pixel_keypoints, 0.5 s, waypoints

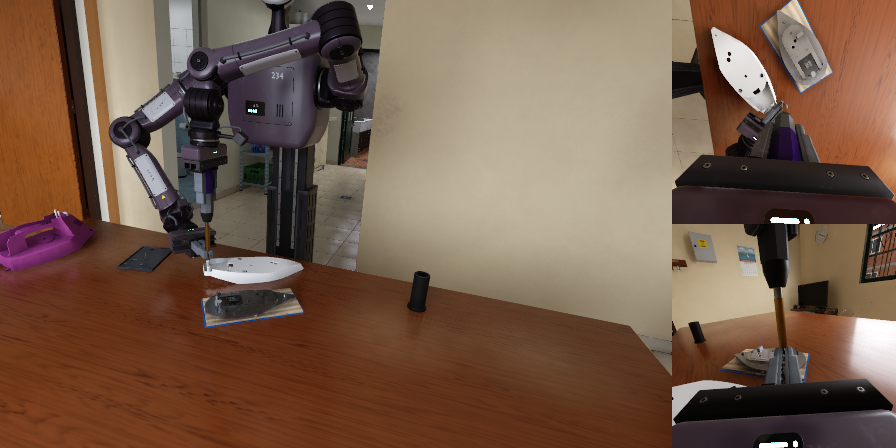R -323 72 935, 63 31 -72, -77 14 -62, 2. L -304 -64 881, -9 94 32, -28 29 -92, 29. Base. Camera 493, 8 -94 -32

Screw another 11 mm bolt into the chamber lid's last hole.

R354517500378539504363543495 L369380500368458515373456485 B500500500
